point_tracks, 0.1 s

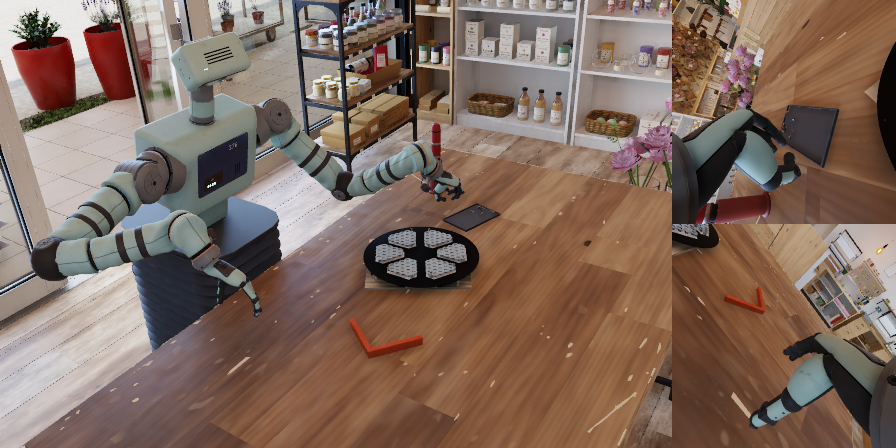R -211 176 1497, 8 87 48, 89 15 -42, 81, tips 13 -11 103, 18 87 105, 3 89 105. L 329 -69 2022, 3 72 70, -98 17 -13, 6, tips 15 -26 90, 15 -53 92, 6 -36 62. Base. Camera 1007, -7 -87 -48
0: (229.6, 257.1, 1.439)
1: (218.9, 299.4, 1.518)
2: (257.5, 308.7, 1.476)
3: (0.013, -0.011, 0.103)
4: (0.018, 0.087, 0.105)
5: (0.003, 0.089, 0.105)
10: (450.4, 168.0, 1.939)
11: (442.8, 200.2, 2.021)
12: (451.1, 198.8, 2.024)
13: (0.015, -0.026, 0.090)
14: (0.015, -0.053, 0.092)
15: (0.006, -0.036, 0.062)
base: (0.000, 0.000, 0.000)

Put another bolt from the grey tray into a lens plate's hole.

0: (229.6, 257.0, 1.440)
1: (218.8, 299.3, 1.518)
2: (257.4, 308.6, 1.476)
4: (0.018, 0.089, 0.104)
10: (454.0, 166.2, 1.956)
11: (446.5, 200.7, 2.029)
12: (454.4, 198.7, 2.035)
13: (0.015, -0.026, 0.091)
15: (0.005, -0.036, 0.062)
